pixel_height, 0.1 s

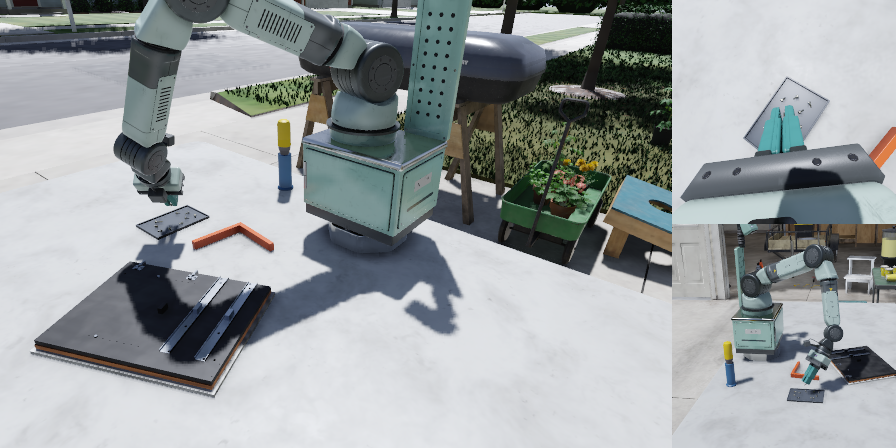R -388 457 932, -8 77 64, 100 3 9, 6. Camera 527, 1 48 88, 100 -3 0

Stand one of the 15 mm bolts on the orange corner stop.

R172197075485522507498
